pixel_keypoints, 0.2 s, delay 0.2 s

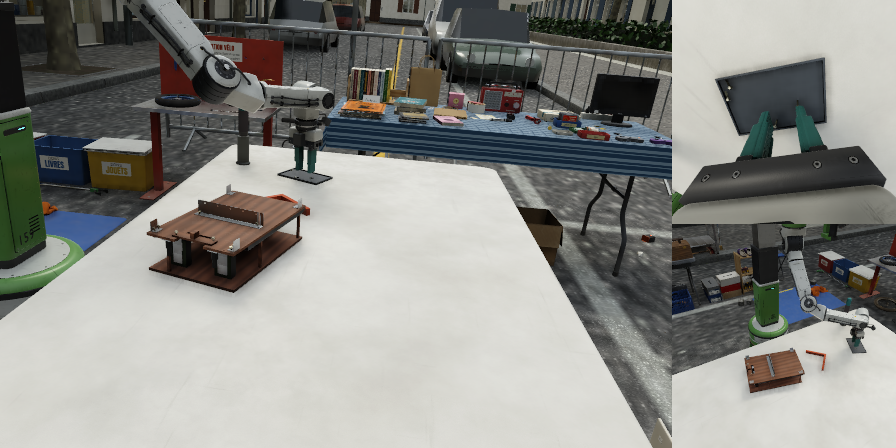R -96 -177 1724, -4 91 40, 85 25 -47, 34. Base. Camera 1266, 7 -93 -36

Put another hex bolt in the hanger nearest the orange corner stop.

R463356499455409499470415499 B500500500
